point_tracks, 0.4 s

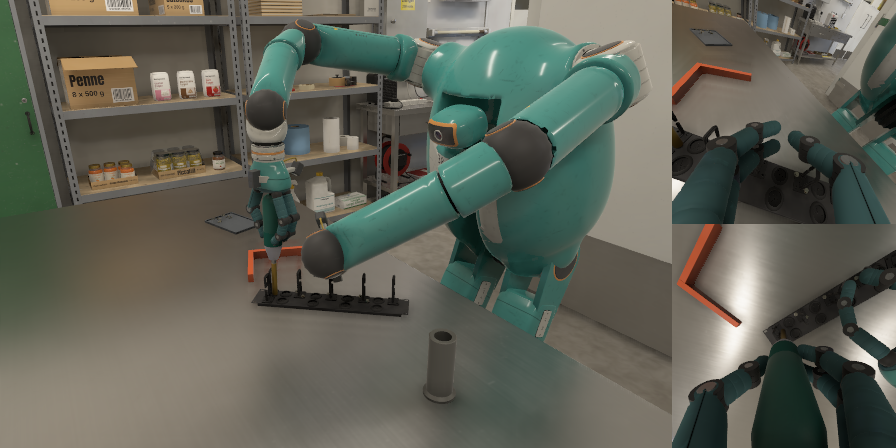R -124 18 943, 0 94 35, 78 22 -58, 26, tips 0 -22 145, 12 21 146, -12 20 146. L 5 73 958, 9 12 99, 97 -24 -6, 7, tips 0 13 145, 12 -11 147, -12 -11 147. Base. Camera 1259, -2 -93 -36
0: (268.1, 172.1, 0.901)
1: (262.6, 229.6, 0.957)
2: (279.3, 235.2, 0.930)
3: (0.000, -0.022, 0.145)
4: (0.012, 0.021, 0.146)
5: (-0.012, 0.020, 0.146)
10: (331.6, 257.1, 0.839)
11: (344.3, 258.5, 0.957)
12: (330.9, 261.8, 0.959)
13: (0.000, 0.013, 0.145)
14: (0.012, -0.011, 0.147)
15: (-0.012, -0.011, 0.147)
base: (0.000, 0.000, 0.000)

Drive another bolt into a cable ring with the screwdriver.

0: (268.5, 175.1, 0.903)
1: (265.8, 233.2, 0.955)
2: (277.1, 237.0, 0.937)
3: (0.000, 0.005, 0.133)
4: (0.012, -0.002, 0.135)
5: (-0.012, 0.001, 0.139)
10: (331.5, 258.8, 0.840)
11: (345.2, 259.8, 0.958)
12: (329.9, 263.7, 0.960)
14: (0.012, -0.012, 0.146)
15: (-0.012, -0.019, 0.149)
